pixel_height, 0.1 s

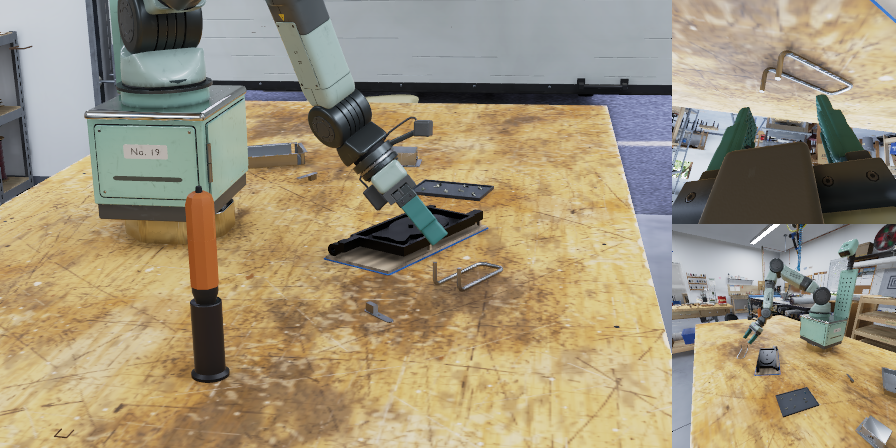R 136 486 1503, 62 76 -21, 3 24 97, 64. Camera 570, -1 30 95, 100 2 0

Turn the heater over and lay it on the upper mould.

R440227089496489515500
